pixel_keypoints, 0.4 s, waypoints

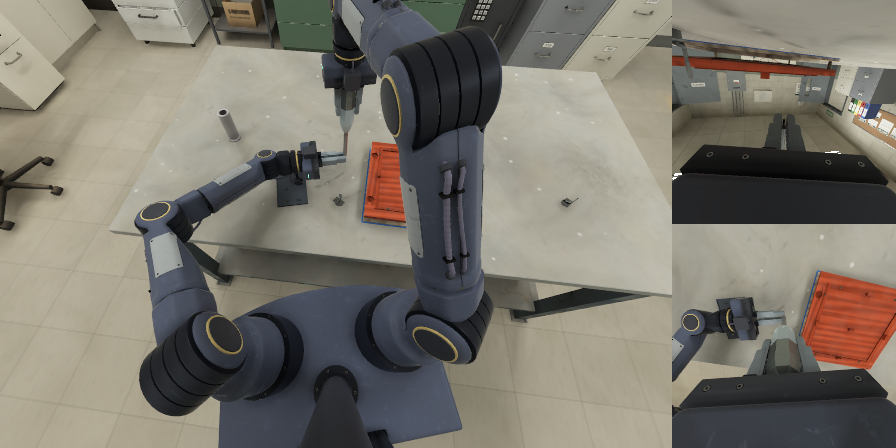R 28 -281 622, 0 45 89, 99 -12 7, 34. L 18 -203 774, 99 -12 6, -13 -88 45, 6. Base. Camera 691, 0 -45 -89

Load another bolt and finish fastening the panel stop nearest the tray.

R513251499506327501515326497 L466405500504392502505406497 B500500500
